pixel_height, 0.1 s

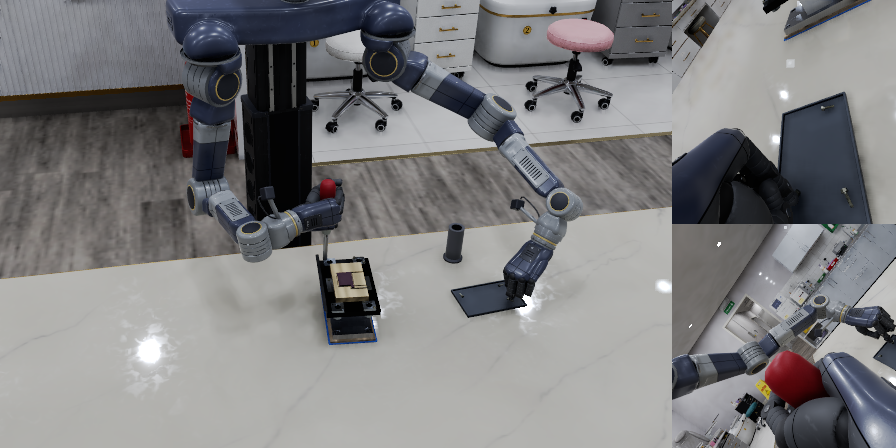R 17 901 1454, 29 -8 95, 95 -8 -29, 0, tips 35 62 103, 20 36 71, 6 36 68, -9 32 63, -22 31 60. L 432 1129 1360, 0 100 0, 74 0 67, 0, tips 21 -44 81, 18 -48 125, 6 -43 74, -10 -40 66, -22 -38 59. Base. Camera 1149, 1 57 82, 100 -2 0

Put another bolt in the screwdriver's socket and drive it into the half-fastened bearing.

R334187243503500499500t499502499i502510484m500509488r498512492l499510489 L511294020t500499501i499499501m500500500r500500500l500500500 B500500500
